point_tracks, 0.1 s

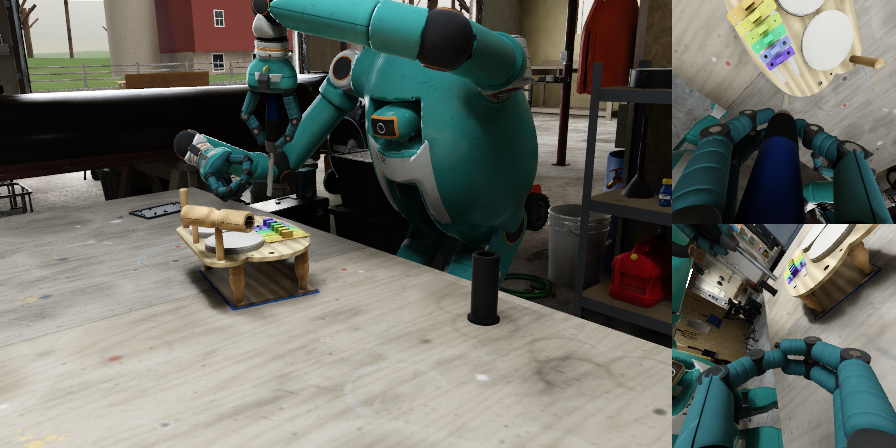R -199 -83 1309, 66 45 -60, -60 79 -6, 0, tips 0 -5 128, 12 4 130, -12 4 130. L -118 -158 1113, -5 91 41, -99 -10 11, 17, tips 0 18 145, 12 -18 146, -12 -15 147. Base. Camera 383, -3 -96 -26
0: (213.5, 162.8, 1.381)
1: (246.1, 181.0, 1.310)
2: (240.4, 188.3, 1.308)
3: (0.000, -0.005, 0.128)
4: (0.012, 0.004, 0.130)
5: (-0.012, 0.004, 0.130)
10: (271.1, 71.2, 1.064)
11: (261.1, 136.5, 1.115)
12: (280.7, 138.1, 1.110)
13: (0.000, 0.018, 0.145)
14: (0.012, -0.018, 0.146)
15: (-0.012, -0.015, 0.147)
base: (0.000, 0.000, 0.000)

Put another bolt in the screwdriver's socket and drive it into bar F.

0: (213.6, 162.9, 1.381)
1: (246.2, 181.0, 1.310)
2: (240.5, 188.3, 1.308)
3: (0.000, -0.004, 0.128)
4: (0.012, 0.003, 0.129)
5: (-0.012, 0.003, 0.129)
10: (269.8, 70.9, 1.092)
11: (260.8, 133.0, 1.148)
12: (272.1, 134.7, 1.146)
13: (0.000, -0.008, 0.131)
14: (0.012, 0.008, 0.134)
15: (-0.012, 0.001, 0.140)
